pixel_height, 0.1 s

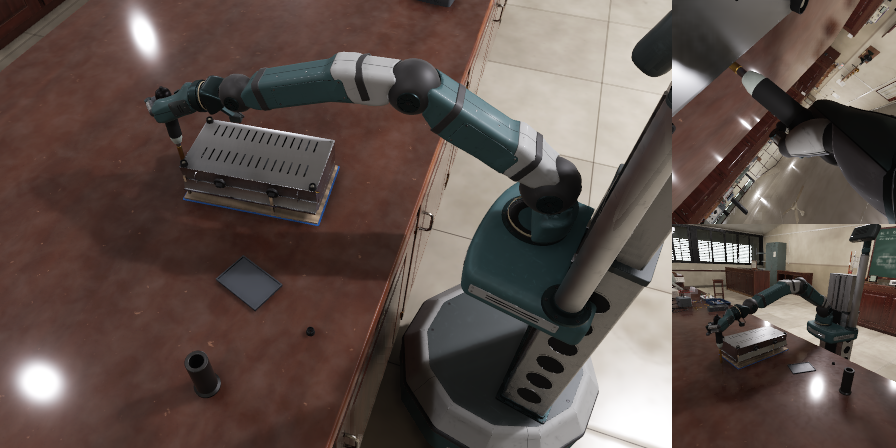R -409 767 992, -59 21 78, -76 17 -62, 0, tips 36 65 101, 20 36 72, 5 35 70. Base. Camera 944, -1 78 63, 100 1 0

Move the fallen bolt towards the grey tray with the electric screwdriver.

R154096178500500500500t497510494i502508482m501510484 B500500500
